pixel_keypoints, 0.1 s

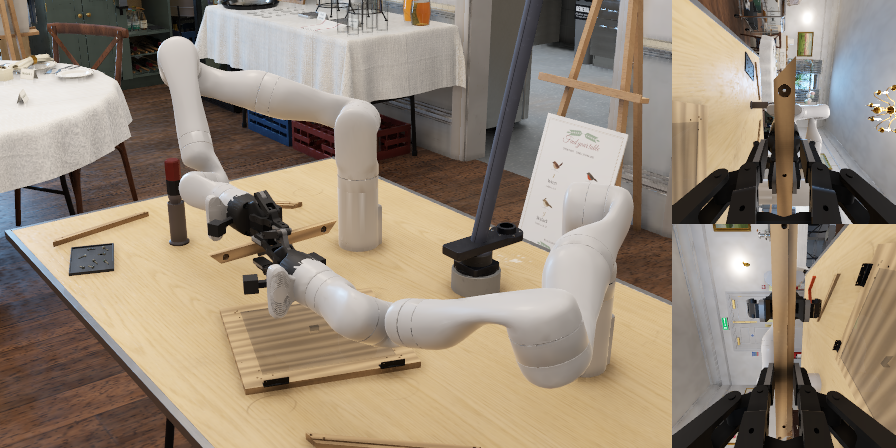R -101 20 1641, 56 30 -77, 2 93 38, 19. L -127 50 1569, -57 -30 77, -2 -93 -38, 37. Camera 821, -2 -93 -37

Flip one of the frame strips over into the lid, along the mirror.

R412486500444507502445522498 L461574502424517502426561502
